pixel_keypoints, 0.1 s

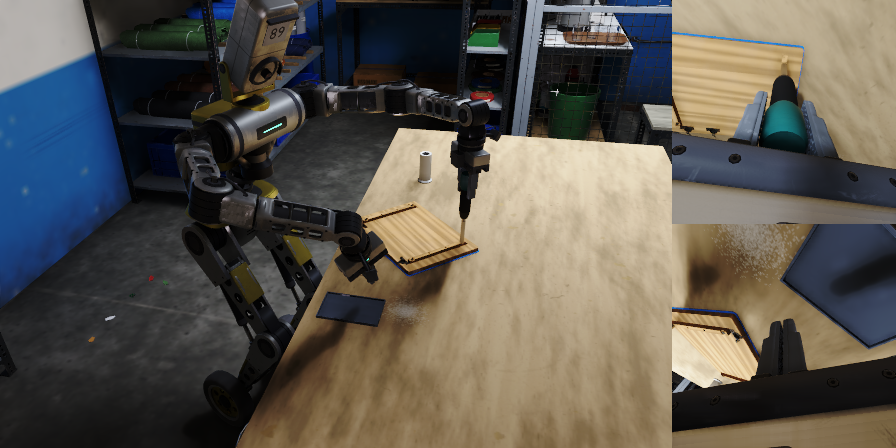R 85 127 1391, 29 56 77, -78 60 -14, 2. L 338 -87 1510, 3 86 51, 34 47 -81, 36. Base. Camera 888, -4 -86 -51

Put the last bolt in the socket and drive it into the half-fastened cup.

R519537508539563510534569513 L632387502633457505624446499 B500500500
